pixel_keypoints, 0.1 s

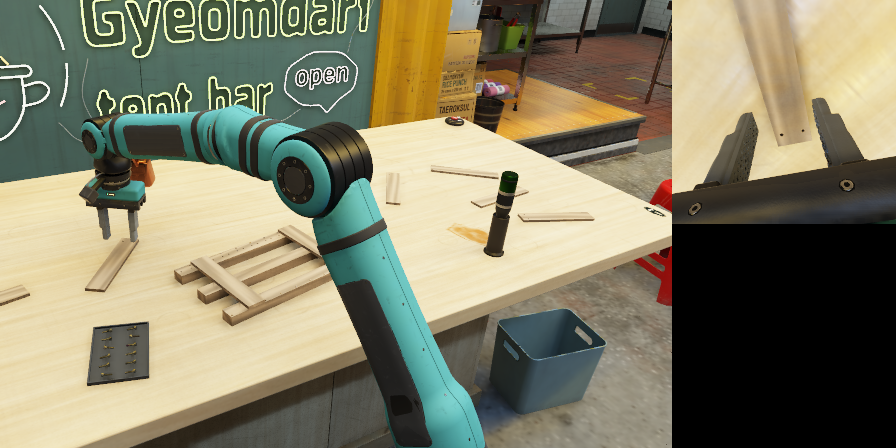R -465 22 1330, -7 88 48, -100 -8 1, 48. Base. Camera 725, 7 -88 -47

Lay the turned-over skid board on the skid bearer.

R280449508
